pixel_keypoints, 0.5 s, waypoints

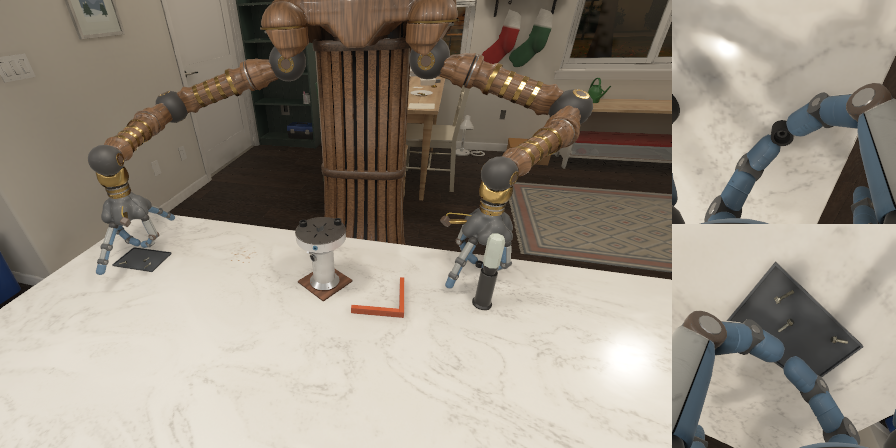R -604 68 1105, 5 85 53, -95 -12 28, 8, tips 0 -14 163, 145 0 158, 0 14 162, -146 0 157. L 405 118 1006, 4 85 53, -60 -40 69, 17, tips 0 17 163, 132 0 168, 0 -19 163, -131 0 169. Base. Camera 1434, -5 -85 -53

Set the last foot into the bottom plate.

R293481500309532501304530499t500500499i500500500m500500500r500500500 L648458443637515442644520451t500499499i500500500m499502498r500500500 B500500500
